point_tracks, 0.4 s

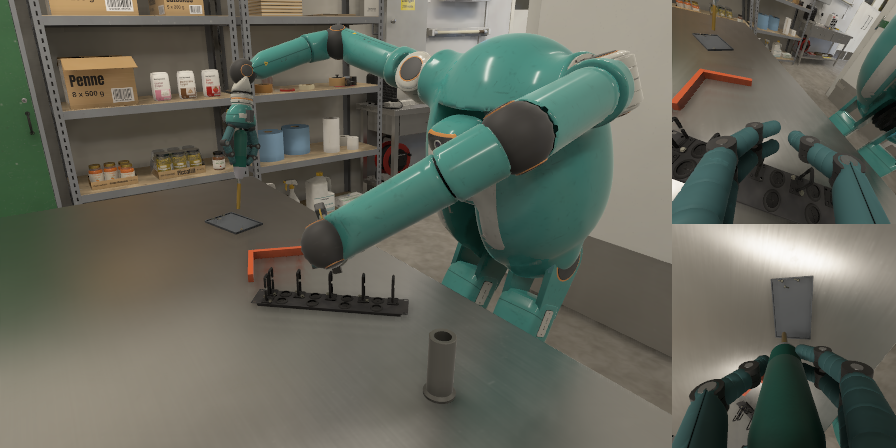R -266 -177 1342, -6 99 10, 65 -4 76, 26, tips 0 -22 145, 12 20 146, -12 21 146. L 3 58 952, 8 12 99, 97 -24 -5, 8, tips 0 13 146, 12 -12 147, -12 -12 146. Base. Camera 1259, -2 -93 -36
0: (240.2, 114.3, 1.330)
1: (231.6, 158.1, 1.325)
2: (244.9, 159.1, 1.360)
3: (0.000, -0.022, 0.145)
4: (0.012, 0.020, 0.146)
5: (-0.012, 0.021, 0.146)
10: (331.1, 248.3, 0.834)
11: (343.7, 250.8, 0.952)
12: (329.8, 254.3, 0.953)
13: (0.000, 0.013, 0.146)
14: (0.012, -0.012, 0.147)
15: (-0.012, -0.012, 0.146)
base: (0.000, 0.000, 0.000)

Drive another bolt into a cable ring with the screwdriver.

0: (244.0, 113.9, 1.349)
1: (234.7, 156.6, 1.347)
2: (246.0, 157.9, 1.357)
3: (0.000, 0.004, 0.133)
4: (0.012, 0.000, 0.138)
5: (-0.012, -0.001, 0.136)
10: (331.3, 248.3, 0.834)
11: (344.0, 250.8, 0.952)
12: (329.9, 254.3, 0.953)
